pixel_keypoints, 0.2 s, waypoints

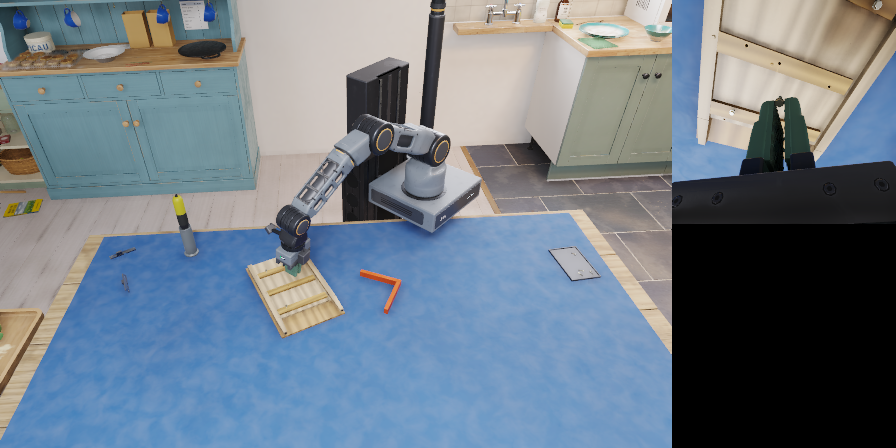R -126 133 1444, -6 75 66, 55 -53 65, 6. Base. Camera 1085, -3 -79 -61

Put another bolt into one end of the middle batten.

R450539499443580505447575501 B500500499
